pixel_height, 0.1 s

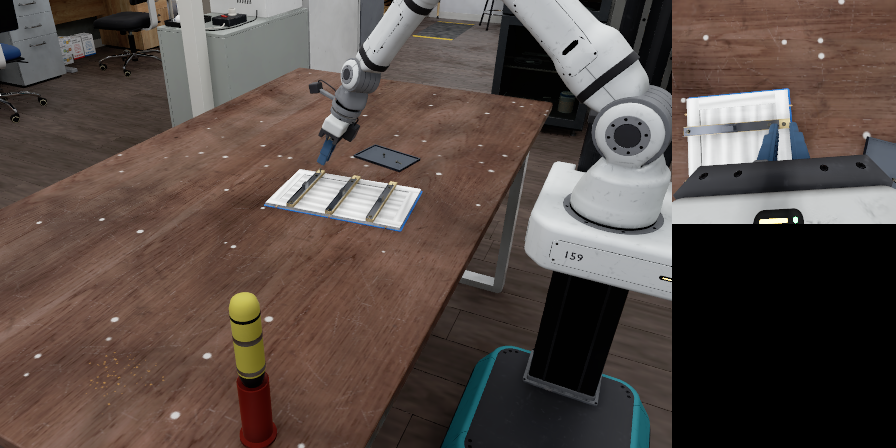R -28 548 1248, -37 92 14, 36 0 93, 15. Base. Camera 603, 0 51 86, 100 0 0

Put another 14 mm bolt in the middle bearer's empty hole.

R324156056500500499500
